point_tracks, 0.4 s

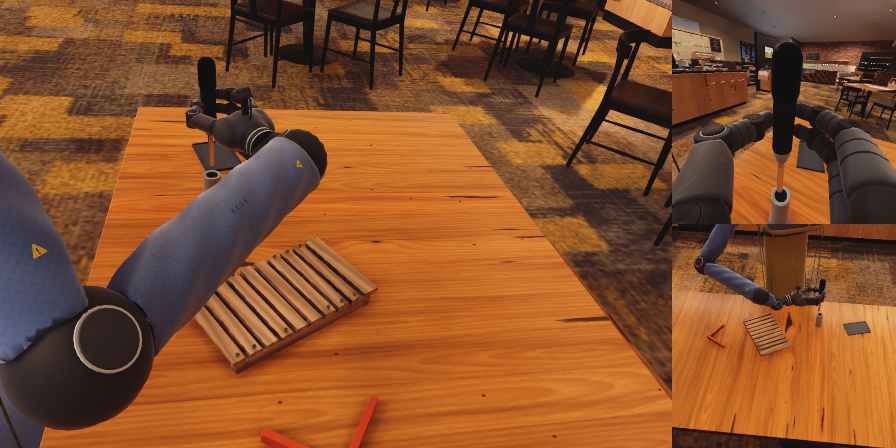R -245 -233 1051, -61 -49 62, 79 -29 54, 23, tips 0 -23 177, 15 22 178, -15 22 178. Base. Camera 708, 10 -81 -58
0: (239.9, 126.9, 0.976)
1: (199.3, 105.3, 1.039)
2: (219.4, 101.5, 1.062)
3: (0.000, -0.023, 0.177)
4: (0.015, 0.022, 0.178)
5: (-0.015, 0.022, 0.178)
base: (0.000, 0.000, 0.000)

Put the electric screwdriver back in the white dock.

0: (239.0, 144.9, 1.007)
1: (203.6, 121.3, 1.074)
2: (216.2, 118.7, 1.089)
3: (0.000, 0.000, 0.167)
4: (0.015, 0.002, 0.170)
5: (-0.015, 0.004, 0.172)
